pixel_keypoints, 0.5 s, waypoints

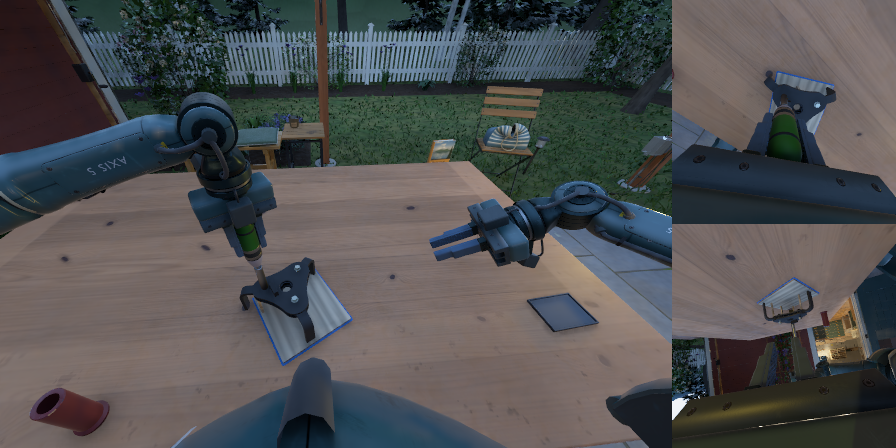R 194 46 446, -87 36 35, -2 67 -74, 21. L -154 36 425, 0 75 66, 83 -37 42, 32. Base. Head -5 41. Camera 520, 0 -75 -66

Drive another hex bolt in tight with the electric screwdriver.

R673501501598523502605547502 L392424464418511456407518486 B500500500
